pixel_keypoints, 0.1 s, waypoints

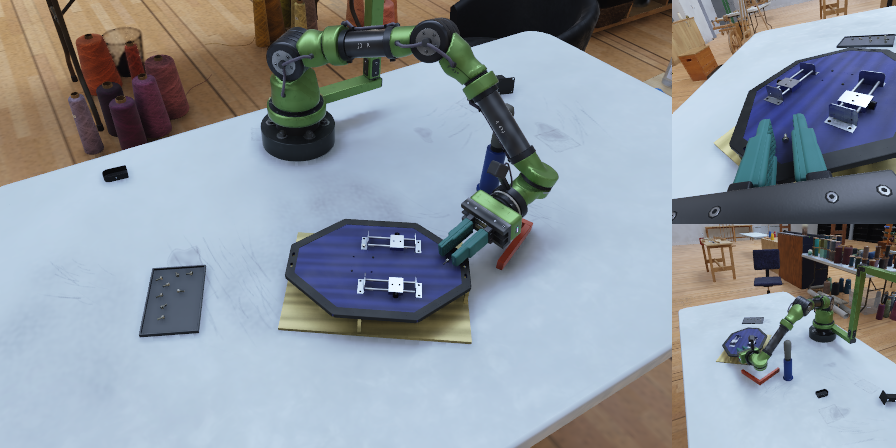R 197 47 974, -76 59 -28, -62 -53 58, 20. Camera 768, -1 -73 -68

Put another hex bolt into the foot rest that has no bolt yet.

R661482499623554498603531501
